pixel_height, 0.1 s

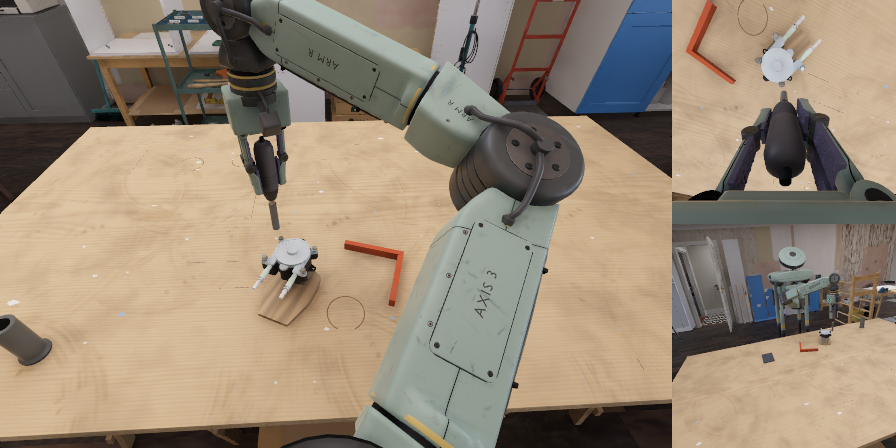R -115 322 461, -1 100 -1, -92 -1 -40, 31. Base. Camera 555, 0 68 73, 100 0 0

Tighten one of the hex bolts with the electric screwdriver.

R269174234500500499484
